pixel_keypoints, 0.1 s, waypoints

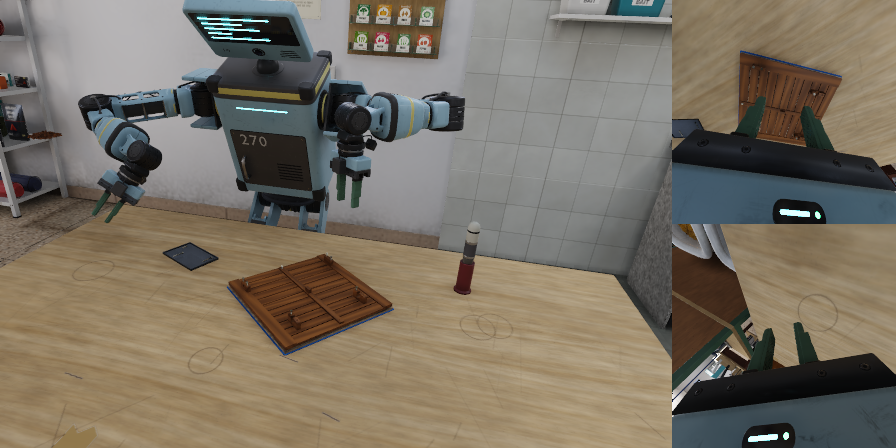R -666 -26 1230, -58 82 0, 78 55 30, 28. L 31 -64 1125, -5 91 40, 58 35 -73, 50. Base. Camera 646, 4 -91 -41

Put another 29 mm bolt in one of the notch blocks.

R292434499260478500275492500 L514395499519468499503457500 B493473500
